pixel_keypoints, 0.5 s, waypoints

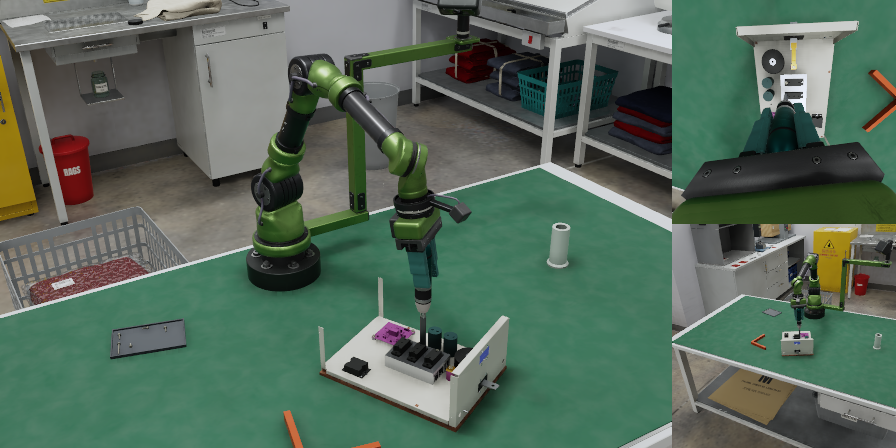R 158 90 1338, 18 90 40, -45 44 -78, 30. Camera 905, -4 -89 -46

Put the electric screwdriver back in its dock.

R579474496590563488586570505
